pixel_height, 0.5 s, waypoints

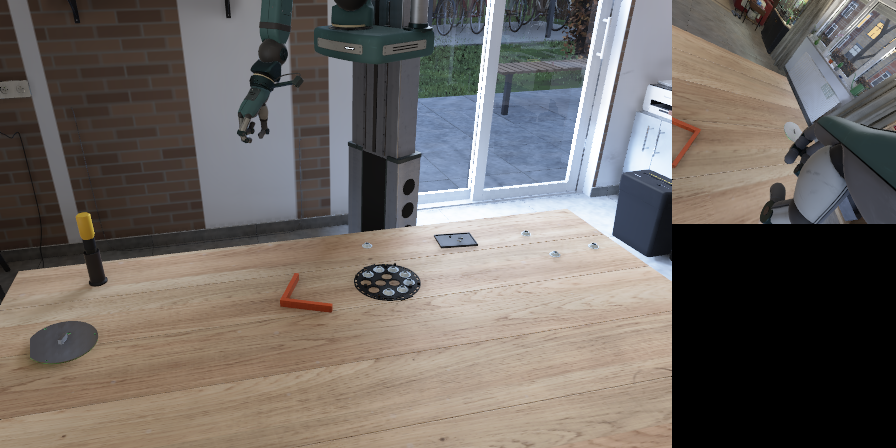R -215 452 1392, 0 100 0, -54 0 -84, 17, tips 17 24 106, 17 70 107, 7 43 74. Base. Camera 803, 0 45 90, 100 1 0

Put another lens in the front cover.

R253141350500501500499t500500500i500500500m500500499 B398499513
